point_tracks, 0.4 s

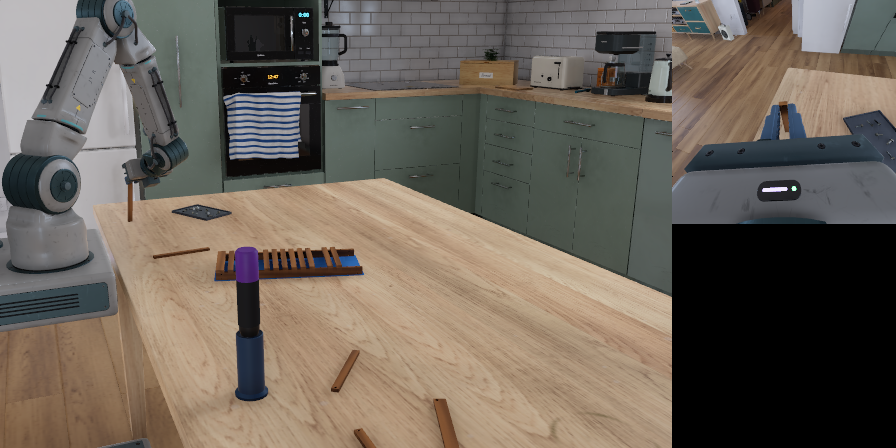R -535 -118 1877, -61 24 75, 73 -18 65, 11. Base. Camera 513, 0 -96 -27
0: (150.7, 164.5, 1.786)
1: (126.1, 179.0, 1.866)
2: (137.1, 177.4, 1.887)
base: (0.000, 0.000, 0.000)

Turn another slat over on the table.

0: (159.8, 168.7, 1.762)
1: (135.3, 187.5, 1.840)
2: (145.8, 185.8, 1.860)
